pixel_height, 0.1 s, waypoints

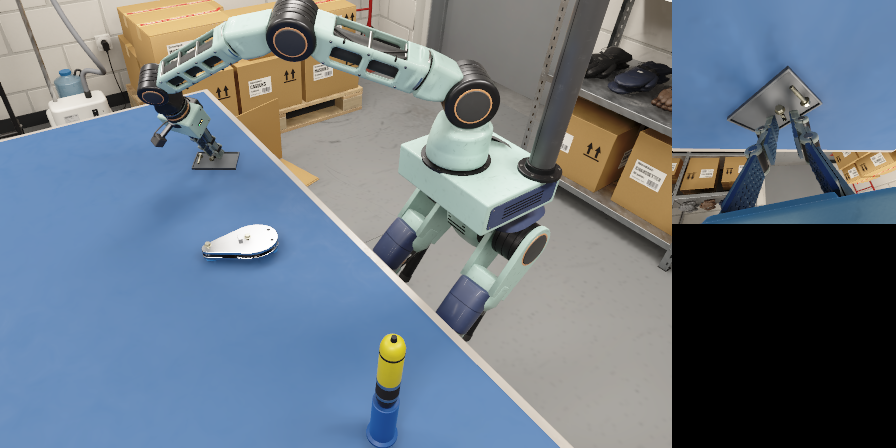R -317 721 1160, 23 86 46, -89 0 45, 20. Camera 752, 1 64 77, 100 -1 0

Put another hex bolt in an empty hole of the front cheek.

R210150032500499500500
